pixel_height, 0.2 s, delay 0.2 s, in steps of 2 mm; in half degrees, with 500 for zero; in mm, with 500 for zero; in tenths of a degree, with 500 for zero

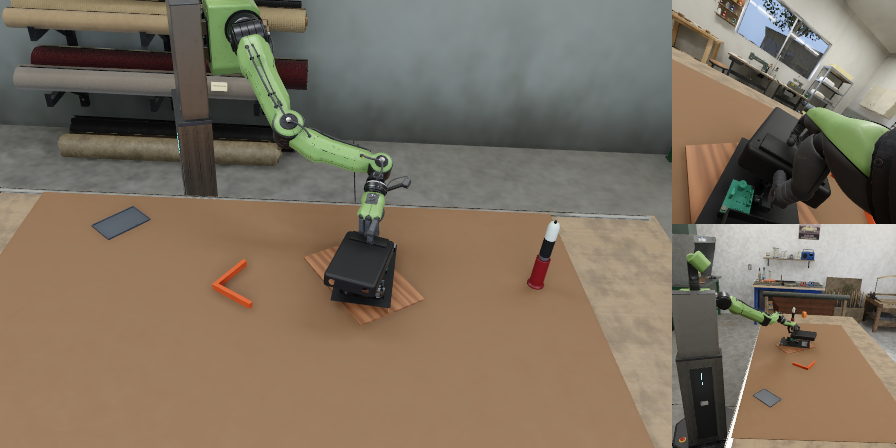R 148 1069 1339, -2 92 -39, -27 -38 -88, 27, tips 17 18 108, 16 75 108, 6 45 63, -11 43 56. Base. Camera 1953, 3 60 80, 100 -4 0

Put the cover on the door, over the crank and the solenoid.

R374232440498491501485t501521494i504480489m500499501r500499500 B500500500
